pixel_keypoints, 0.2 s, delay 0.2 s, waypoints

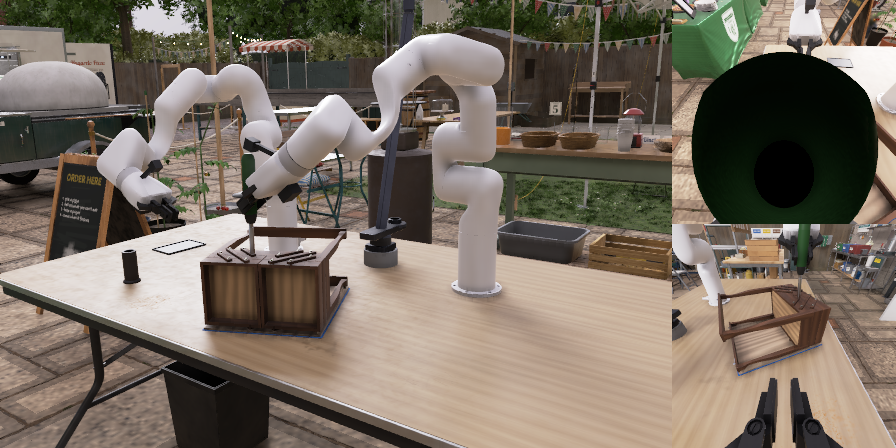R -437 -31 1609, 73 52 -44, -60 20 -77, 13. L -181 -50 1340, -63 51 58, 57 -21 80, 29. Camera 544, -3 -97 -23

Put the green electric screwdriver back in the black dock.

R306427489346456499321463477 L447403496419450488412453505
